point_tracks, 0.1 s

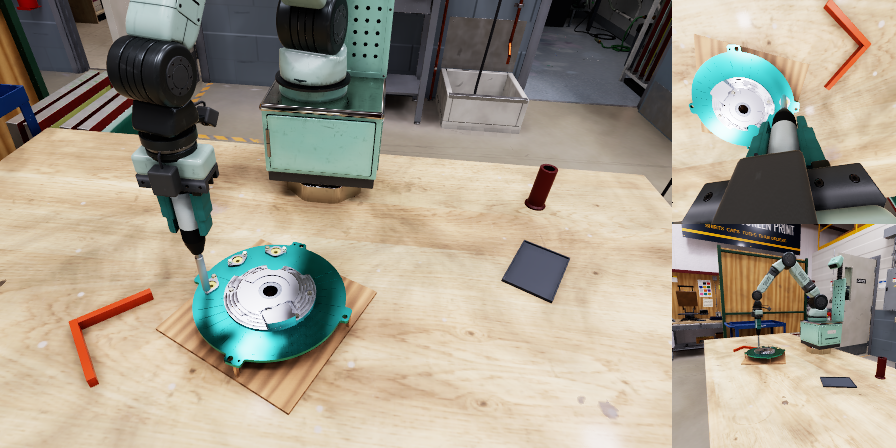R -216 -2 634, -2 78 63, -99 -10 8, 35. Camera 600, 3 -78 -62
0: (171.9, 149.8, 0.558)
1: (207.3, 223.4, 0.631)
2: (171.7, 219.8, 0.636)

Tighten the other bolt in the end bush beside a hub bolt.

0: (172.5, 152.1, 0.560)
1: (196.0, 223.9, 0.635)
2: (183.0, 222.5, 0.636)
